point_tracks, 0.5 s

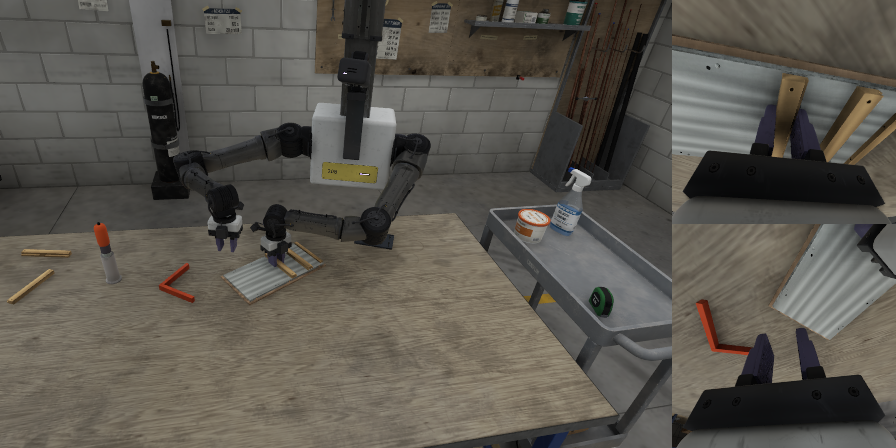R -349 69 1391, -6 84 54, 100 9 -3, 31. L -210 127 1525, -6 84 54, 73 -33 60, 21. Base. Camera 969, 6 -84 -54
0: (223.4, 212.5, 1.326)
1: (218.5, 243.8, 1.391)
2: (234.1, 245.2, 1.390)
10: (275.0, 230.7, 1.460)
11: (280.1, 256.8, 1.537)
12: (270.5, 261.2, 1.513)
base: (0.000, 0.000, 0.000)

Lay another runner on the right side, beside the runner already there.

0: (223.3, 212.4, 1.326)
1: (218.4, 243.7, 1.391)
2: (234.0, 245.1, 1.390)
10: (274.7, 230.8, 1.461)
11: (282.0, 255.9, 1.543)
12: (268.4, 262.4, 1.508)
